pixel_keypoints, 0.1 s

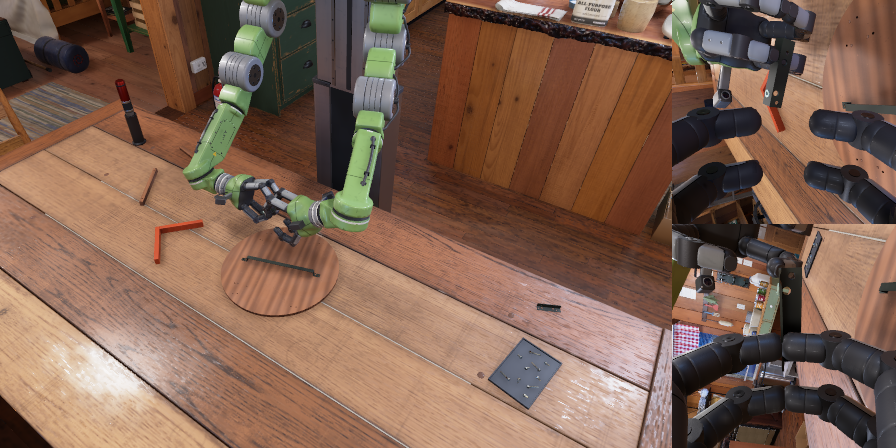R -151 -44 1243, 88 37 -30, -20 86 48, 0, tips 18 -7 130, 18 6 130, -18 6 130, -18 -6 130. L -147 -13 1166, -71 5 70, 42 83 36, 26, tips 18 21 130, 18 -21 131, -18 -21 131, -18 21 130. Base. Camera 1710, 0 -74 -68

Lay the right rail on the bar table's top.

R400451490442470503439480499t500504498i500492496m500493496r500509495 L474487496444501495437482497t500500500i500500500m500500500r500500500 B500500500
